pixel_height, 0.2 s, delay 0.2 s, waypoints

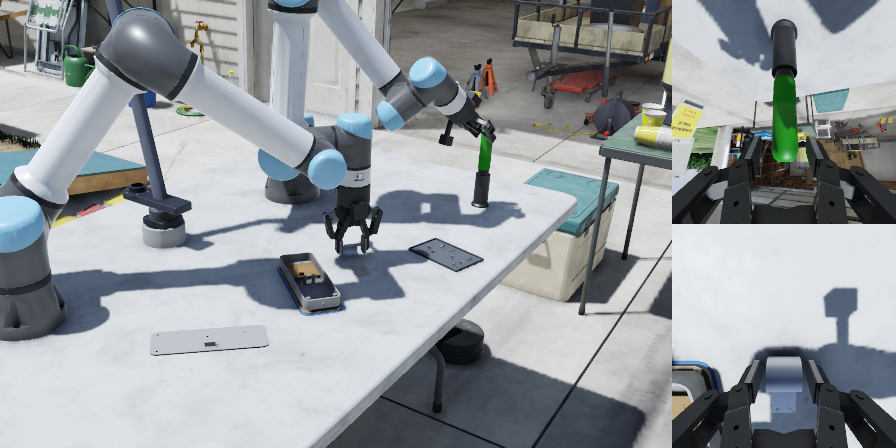R 54 723 1559, 1 100 -1, 95 -1 30, 50. L 391 553 1893, 62 65 45, -59 0 81, 50. Camera 758, 1 40 92, 100 -2 0

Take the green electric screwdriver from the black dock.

R351243036500500501500 L485136193500501499500
